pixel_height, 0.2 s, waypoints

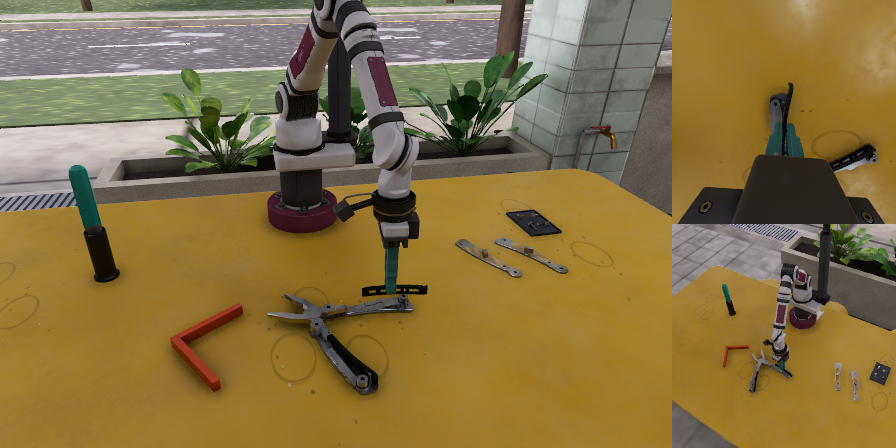R 93 487 674, 2 100 1, 3 1 -100, 5. Camera 548, 0 48 88, 100 0 0

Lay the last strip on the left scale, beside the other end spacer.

R377288053500491502497
